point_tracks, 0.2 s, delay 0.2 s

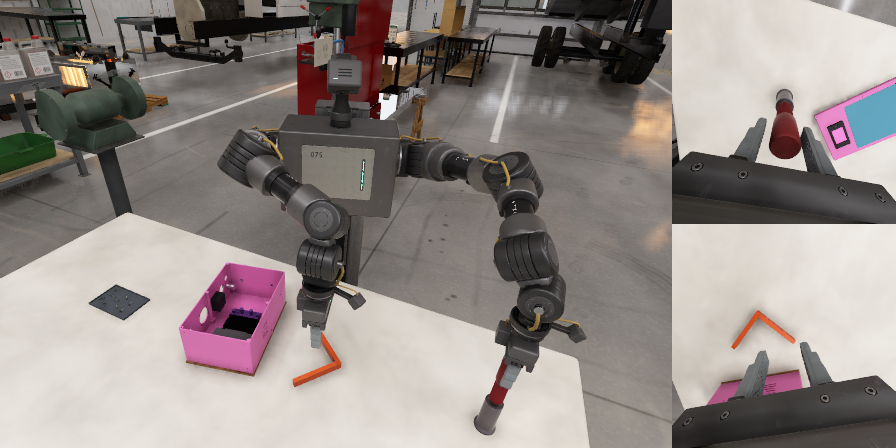R -39 245 842, -3 84 53, -18 52 -84, 44. L 351 301 768, -5 85 53, -41 47 -78, 48. Base. Camera 838, 4 -85 -53
0: (318.1, 292.4, 0.778)
1: (320.7, 321.7, 0.869)
2: (314.5, 343.7, 0.815)
10: (524.9, 329.0, 0.705)
11: (505.7, 383.3, 0.742)
12: (507.4, 357.5, 0.795)
base: (0.000, 0.000, 0.000)

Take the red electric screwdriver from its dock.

0: (318.2, 292.3, 0.778)
1: (320.7, 321.6, 0.869)
2: (314.6, 343.6, 0.815)
10: (521.4, 336.3, 0.716)
11: (502.7, 389.6, 0.753)
12: (504.5, 363.7, 0.806)
